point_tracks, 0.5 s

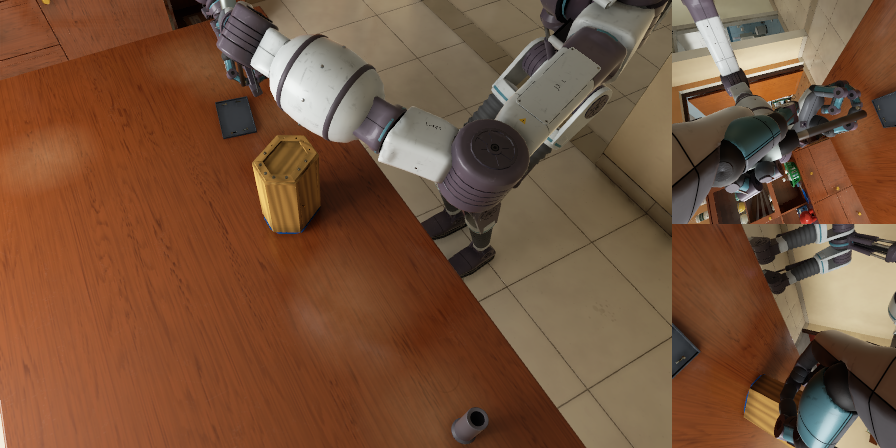R -226 -345 1209, -12 99 0, 96 12 24, 0, tips 24 50 133, 28 65 135, 9 56 78. L -270 -406 1026, -82 -12 56, -47 68 -56, 0, tips 85 -117 98, 32 -42 86, 7 -40 72. Base. Camera 1008, 1 -55 -83
0: (249.7, 35.7, 1.209)
1: (239.6, 83.0, 1.206)
2: (247.8, 84.5, 1.211)
3: (0.024, 0.050, 0.133)
4: (0.028, 0.065, 0.135)
5: (0.009, 0.056, 0.078)
10: (248.0, 23.7, 0.959)
11: (203.6, 32.1, 1.020)
12: (209.6, 27.7, 1.032)
13: (0.085, -0.117, 0.098)
14: (0.032, -0.042, 0.086)
15: (0.007, -0.040, 0.072)
base: (0.000, 0.000, 0.000)

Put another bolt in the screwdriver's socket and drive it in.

0: (266.9, 36.7, 1.196)
1: (246.3, 78.0, 1.172)
2: (254.2, 80.4, 1.171)
3: (0.024, 0.054, 0.131)
4: (0.028, 0.062, 0.134)
10: (248.0, 23.2, 0.959)
11: (203.9, 32.0, 1.020)
12: (209.8, 27.6, 1.032)
13: (0.083, -0.118, 0.098)
14: (0.032, -0.043, 0.080)
15: (0.007, -0.045, 0.070)
